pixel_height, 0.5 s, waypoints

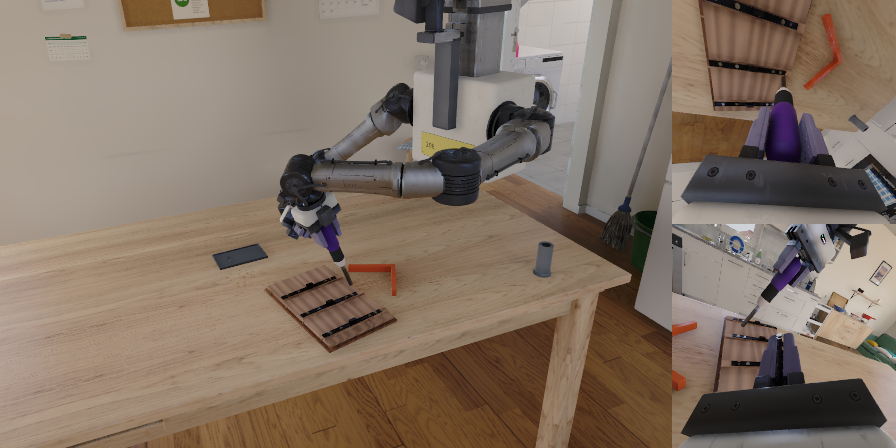R -113 623 1275, 27 -12 -95, -81 -57 -16, 4. L -45 550 1091, 29 93 20, 74 -36 57, 34. Base. Camera 763, -2 43 90, 100 4 0

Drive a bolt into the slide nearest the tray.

R304229140504500490496 L325222237496501506467
